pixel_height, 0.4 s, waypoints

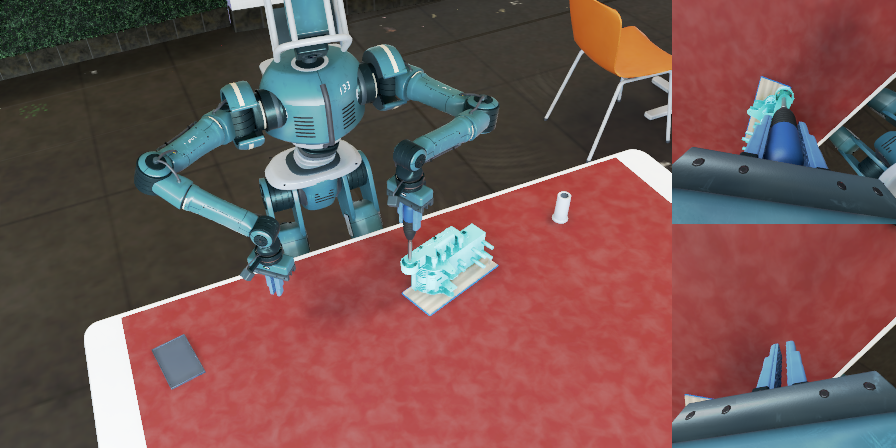R -249 1312 1196, 0 100 0, -92 0 39, 9. L 104 1167 1275, 1 100 0, -71 0 70, 34. Base. Camera 1454, -5 67 74, 100 7 0

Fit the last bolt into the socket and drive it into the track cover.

R275289143500500500501 L409222282500500500490 B500500500
